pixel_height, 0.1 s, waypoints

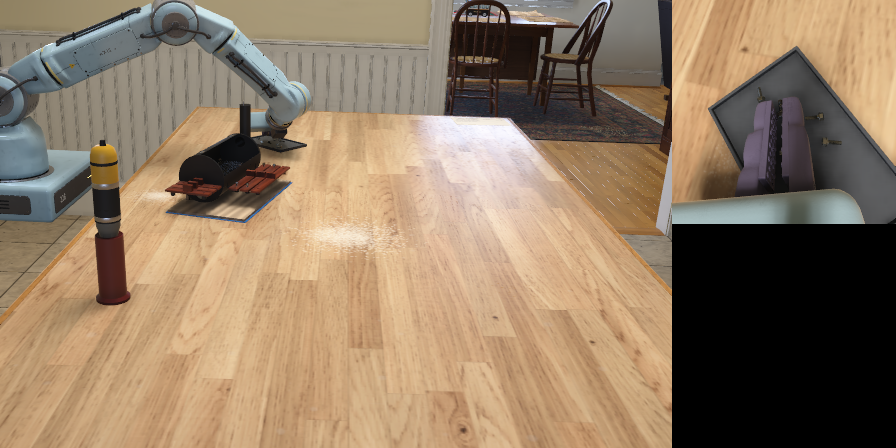R -158 457 1965, -31 56 77, 93 0 38, 6. Base. Camera 488, 1 34 94, 100 -3 0

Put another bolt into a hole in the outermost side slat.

R271126046493512498498 B500499500
